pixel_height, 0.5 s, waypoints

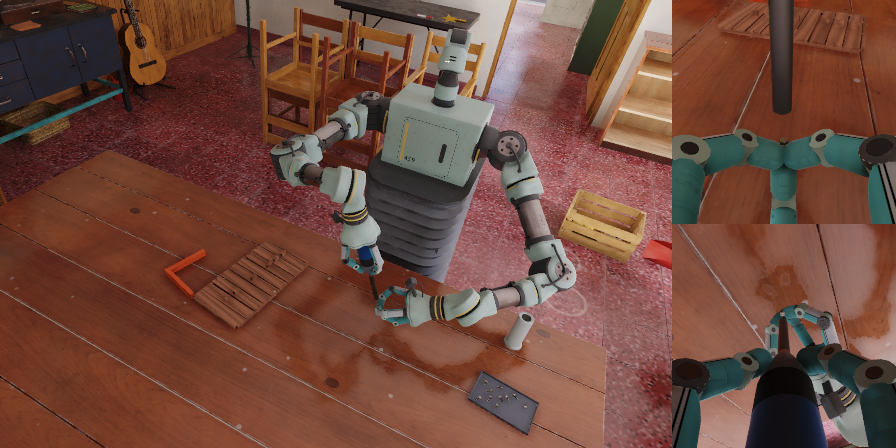R 143 784 787, 31 95 -8, 94 -29 16, 22, tips 0 -18 145, 17 9 146, -17 9 146. L 184 930 776, -87 41 26, 5 -46 89, 0, tips 0 8 131, 7 -4 131, -7 -4 130. Base. Camera 997, 5 64 77, 100 -8 0

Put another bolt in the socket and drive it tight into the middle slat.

R368271191500500500485t498518490i472486481m530486480 L376307067t500499499i498501498m501500499 B500500500
